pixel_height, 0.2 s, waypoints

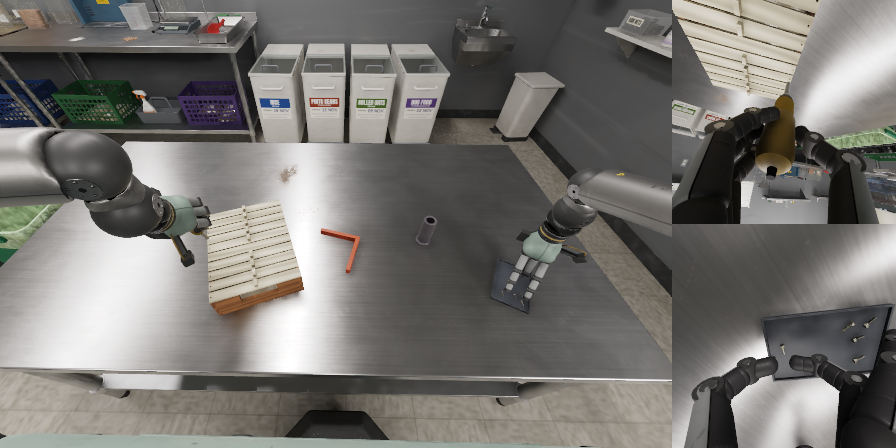R 537 661 415, 0 100 0, -51 0 -86, 11, tips 0 -15 129, 23 103 129, 0 13 131, -23 103 129. L -330 433 385, -23 78 59, -89 9 -45, 30, tips 0 19 143, 23 -14 144, 0 -29 146, -23 -15 145. Base. Camera 689, 0 75 66, 100 0 0

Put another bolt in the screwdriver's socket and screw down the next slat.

R518266028t500500500i500500500m500500500r500499501 L184221260500500501485t500474488i500503499m500530488r500505498 B500500500
